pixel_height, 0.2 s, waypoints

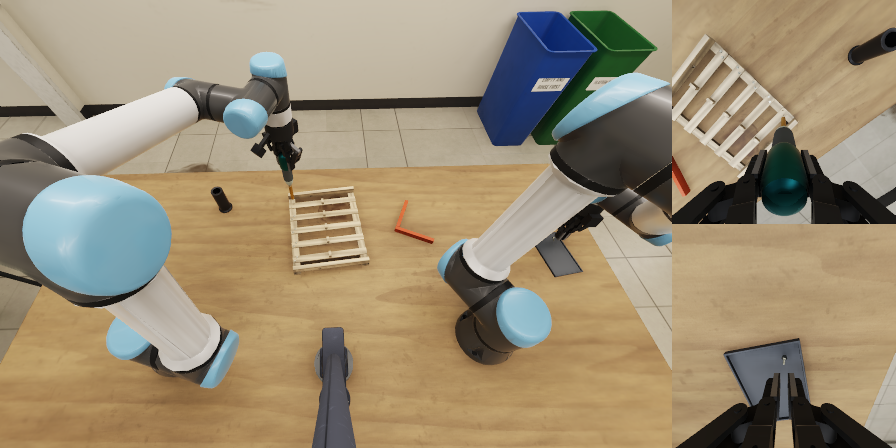R 734 796 469, -1 98 -21, 100 1 -2, 8. L -151 622 616, -1 100 -1, -79 0 61, 37. Camera 850, 0 85 53, 100 0 0

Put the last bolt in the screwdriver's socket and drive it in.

R561233048500503500501 L284161224500500500491
